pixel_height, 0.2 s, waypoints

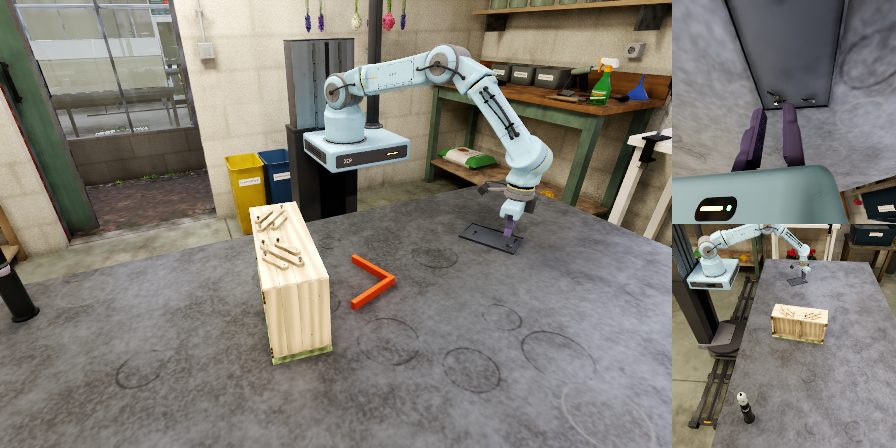R 449 471 821, -5 100 -6, 59 8 81, 20. Base. Camera 521, -1 48 88, 100 2 0

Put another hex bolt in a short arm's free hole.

R509229046499500500500
